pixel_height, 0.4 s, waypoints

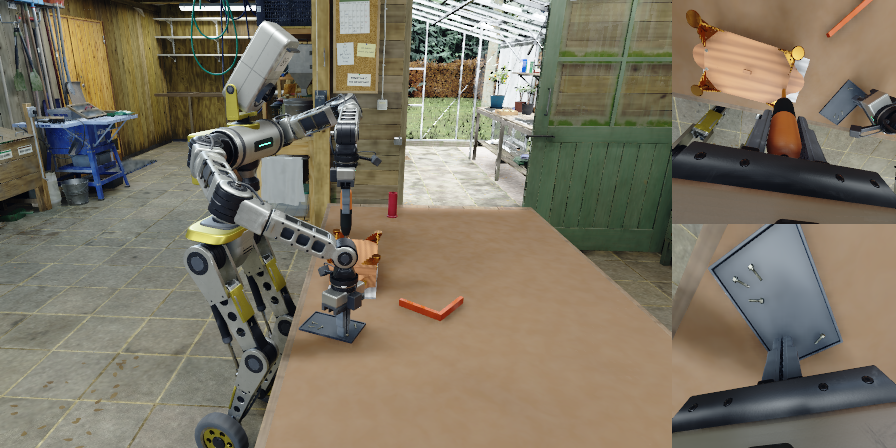R 19 631 1019, -1 100 0, 65 0 76, 2. L 30 388 1278, 1 100 -1, -7 -1 -100, 34. Base. Camera 646, 0 32 95, 100 0 0

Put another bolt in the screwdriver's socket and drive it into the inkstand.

R342330013500499500498 L345210247500501500490 B500500500
